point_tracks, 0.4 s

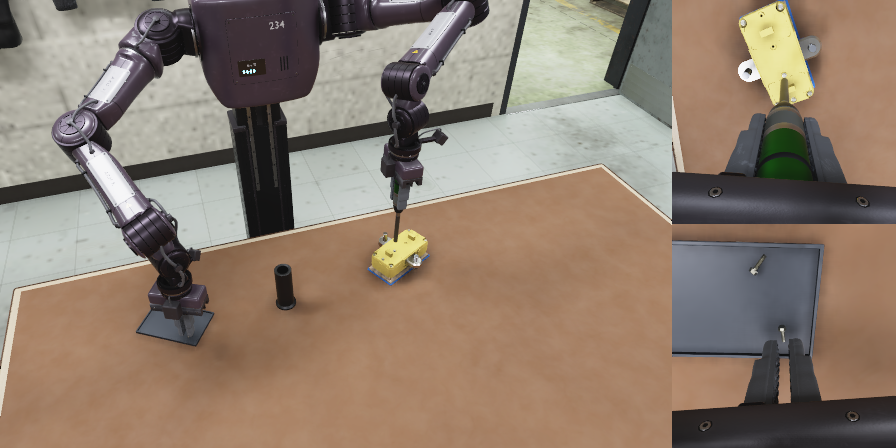R -328 231 1187, 0 80 60, 99 9 -12, 8. L 142 -56 1231, -2 76 65, 31 62 -72, 29. Base. Camera 1736, -1 -76 -65
0: (175.7, 288.6, 1.115)
1: (179.2, 327.7, 1.189)
2: (191.4, 329.1, 1.186)
10: (402.7, 153.6, 1.154)
11: (401.8, 204.7, 1.213)
12: (393.2, 192.0, 1.249)
base: (0.000, 0.000, 0.000)

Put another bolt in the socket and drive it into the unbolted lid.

0: (176.5, 292.7, 1.123)
1: (179.8, 331.7, 1.196)
2: (192.0, 333.0, 1.193)
10: (402.7, 153.3, 1.153)
11: (399.2, 200.6, 1.223)
12: (395.7, 195.5, 1.238)
